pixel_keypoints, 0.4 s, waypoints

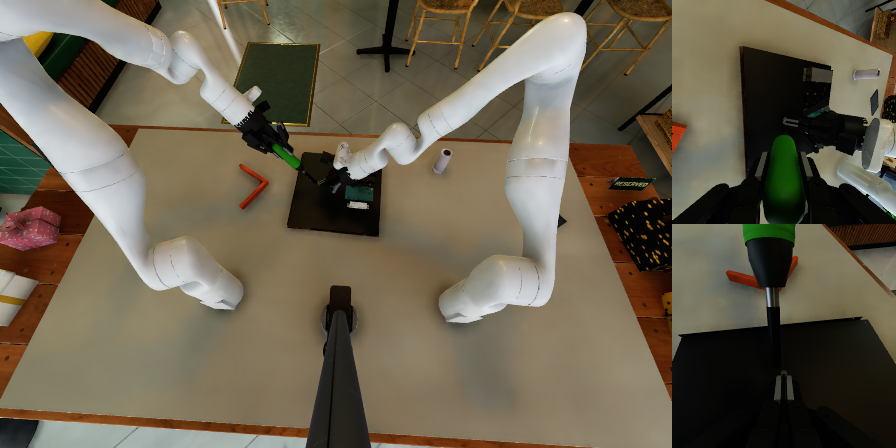R -36 -137 907, -64 20 74, 23 -87 44, 2. L -158 -216 797, 57 45 69, 82 -20 -54, 31. Camera 805, 0 -45 -89

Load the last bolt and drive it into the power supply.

R512420495488440498488437494 L413346499450384502441392496
